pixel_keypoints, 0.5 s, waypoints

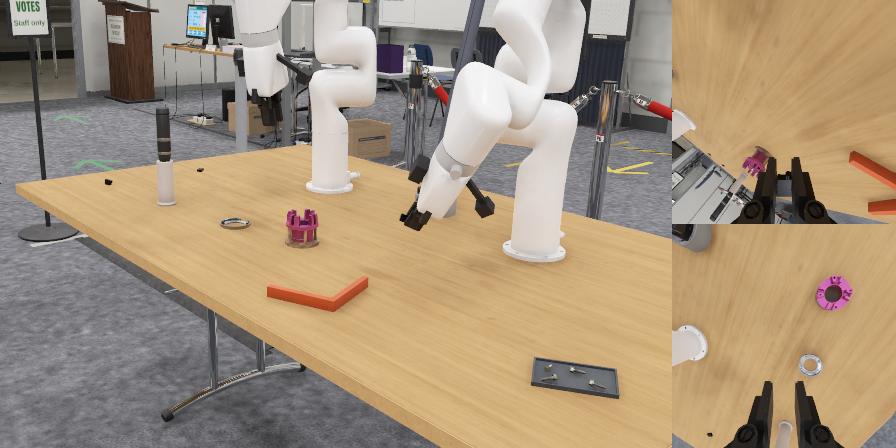R -138 -238 1631, 11 88 46, -42 46 -78, 20. L 149 -17 1387, -34 60 72, -23 69 -69, 13. Camera 510, 2 -96 -29

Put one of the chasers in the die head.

R434273509464346486449356504 L572393564530453553533446547
